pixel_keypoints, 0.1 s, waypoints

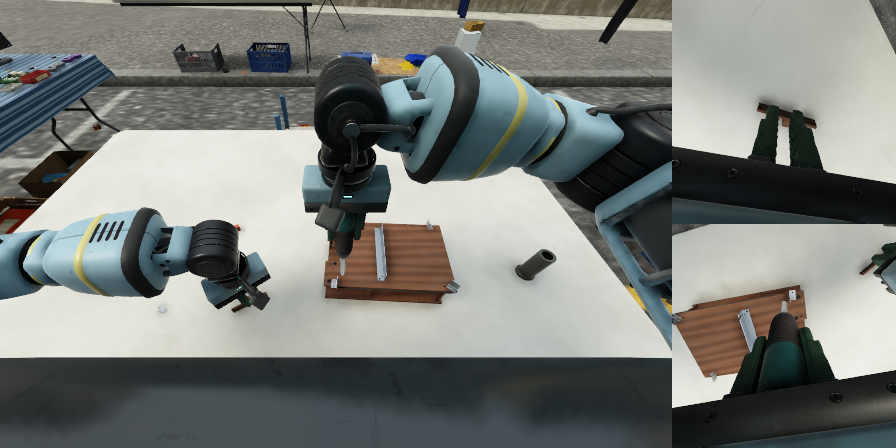R 14 13 402, 0 62 78, -100 0 0, 32. L -191 168 543, 0 62 79, -81 46 -36, 13. Base. Camera 610, 0 -62 -78

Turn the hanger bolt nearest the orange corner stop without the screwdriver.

R561411524554497518543497518 L411560471419602481434597470 B500500500
